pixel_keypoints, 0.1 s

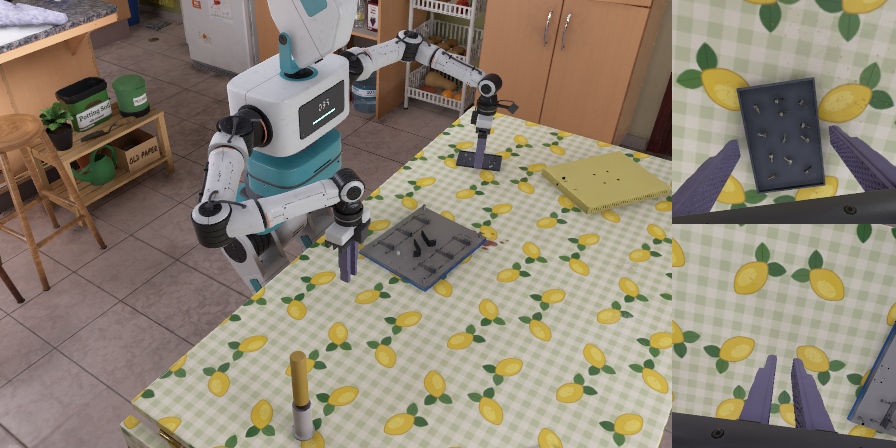R 31 121 1542, 2 80 60, 53 -52 67, 20. L 492 -234 2148, 2 79 61, -28 59 -76, 114. Base. Camera 1153, -2 -79 -61

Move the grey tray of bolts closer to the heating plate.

L646353502 B500500500
